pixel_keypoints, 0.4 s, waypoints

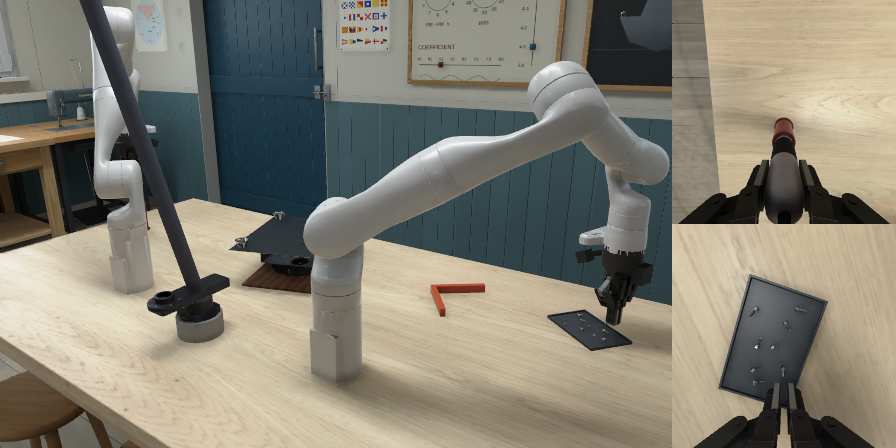R 569 181 1148, 2 95 31, 84 -19 50, 6. L -661 -157 1852, 2 95 31, 79 17 -58, 31. Camera 599, -2 -95 -31

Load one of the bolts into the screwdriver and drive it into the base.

R782551501771635500779629503 L295374500304428502297426499
